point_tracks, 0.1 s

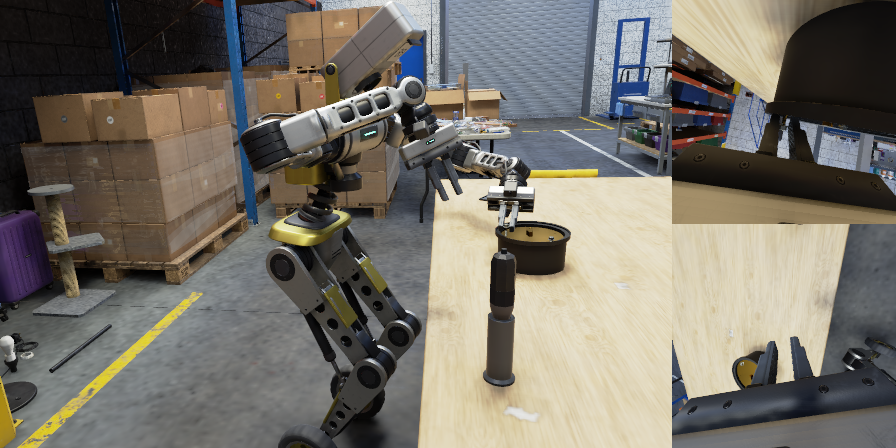R 226 -63 987, 43 90 7, -90 43 2, 19. L 415 4 1218, -33 70 -63, 91 6 -41, 14. Base. Camera 467, -6 -96 -28
0: (424.0, 135.4, 0.979)
1: (458.5, 186.7, 0.987)
2: (440.6, 195.2, 0.988)
10: (510.9, 191.9, 1.294)
11: (513.0, 225.1, 1.211)
12: (498.4, 224.2, 1.225)
base: (0.000, 0.000, 0.000)

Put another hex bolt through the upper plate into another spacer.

10: (510.9, 191.9, 1.294)
11: (516.2, 225.3, 1.208)
12: (495.2, 224.0, 1.228)
